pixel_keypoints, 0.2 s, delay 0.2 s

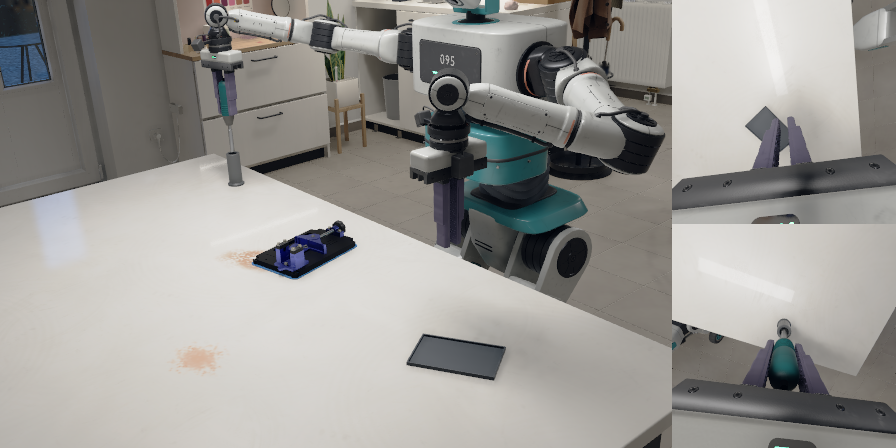R -305 -321 2074, 6 92 38, -73 -22 65, 35. L 196 24 1276, 6 92 38, 85 -25 47, 14. Base. Camera 703, -6 -92 -38

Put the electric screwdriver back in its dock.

R388295511399358512388356509 L611421500 B500500500
